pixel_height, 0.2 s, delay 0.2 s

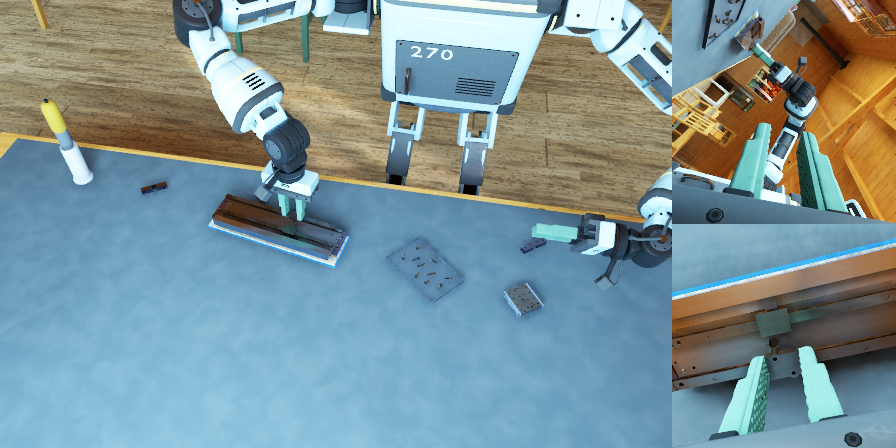R -105 955 844, -1 100 0, -93 0 37, 26. L 392 867 713, -98 0 20, -10 -87 -49, 23. Base. Camera 1013, -1 76 65, 100 1 0

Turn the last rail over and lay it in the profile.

R293214048500500500475 L540230147 B500500500
